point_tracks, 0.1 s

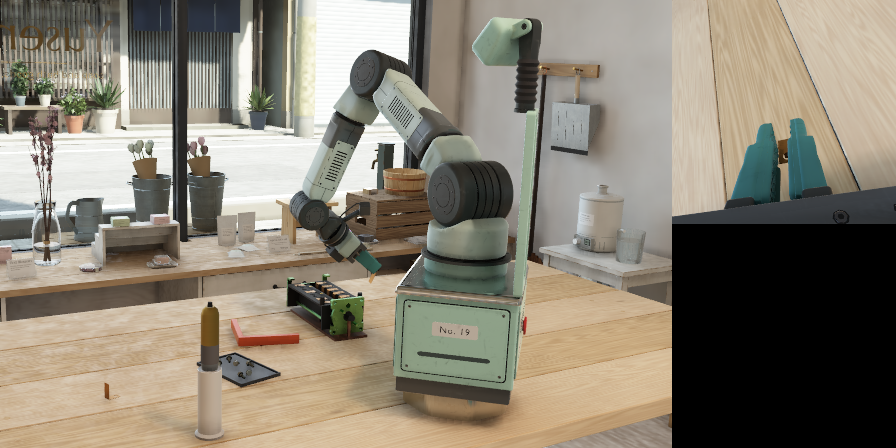R 83 93 2005, 64 56 53, 35 41 -84, 13. Camera 623, 3 -98 -20
0: (338.1, 234.9, 1.941)
1: (368.2, 260.1, 2.019)
2: (373.7, 266.5, 1.991)

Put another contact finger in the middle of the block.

0: (309.8, 243.1, 1.938)
1: (346.8, 262.4, 2.012)
2: (352.3, 266.9, 1.986)
